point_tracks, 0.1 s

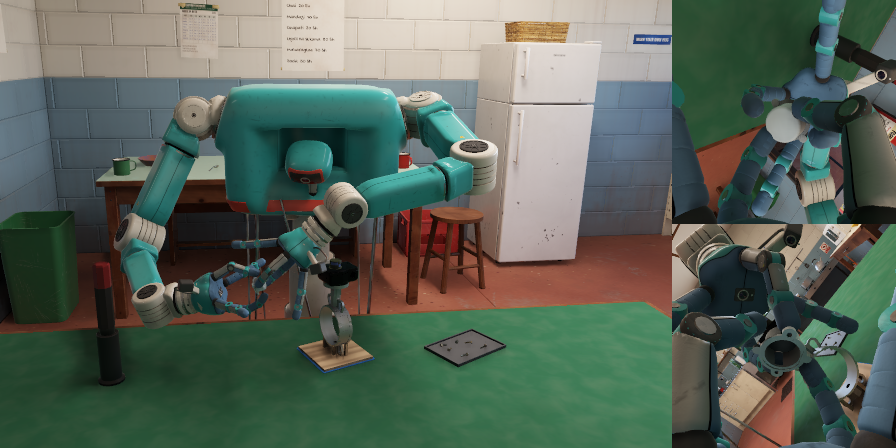R -148 116 1137, 97 -20 -16, 25 88 40, 38, tips 0 -25 123, 92 0 112, 0 26 123, -93 0 111. L -137 110 1136, -73 68 9, -19 -7 -98, 19, tips 0 17 122, 89 0 114, 0 -16 123, -91 0 113. Base. Camera 587, 1 -96 -27
0: (197.9, 295.9, 1.156)
1: (252.1, 271.4, 1.126)
2: (261.3, 296.8, 1.149)
3: (0.000, -0.025, 0.123)
4: (0.092, 0.000, 0.112)
5: (0.000, 0.026, 0.123)
6: (-0.093, 0.000, 0.111)
10: (308.2, 238.2, 1.125)
11: (259.2, 281.5, 1.117)
12: (265.5, 281.1, 1.155)
13: (0.000, 0.017, 0.122)
14: (0.089, 0.000, 0.114)
15: (0.000, -0.016, 0.123)
16: (-0.091, 0.000, 0.113)
base: (0.000, 0.000, 0.000)

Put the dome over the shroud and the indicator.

0: (192.4, 296.6, 1.158)
1: (246.4, 272.1, 1.127)
2: (255.8, 297.5, 1.150)
4: (0.096, 0.000, 0.108)
5: (0.000, 0.025, 0.123)
6: (-0.096, 0.000, 0.108)
10: (310.0, 226.1, 1.126)
11: (266.4, 273.4, 1.125)
12: (270.4, 273.0, 1.149)
13: (0.000, 0.015, 0.122)
14: (0.088, 0.000, 0.114)
15: (0.000, -0.012, 0.121)
16: (-0.092, 0.000, 0.112)
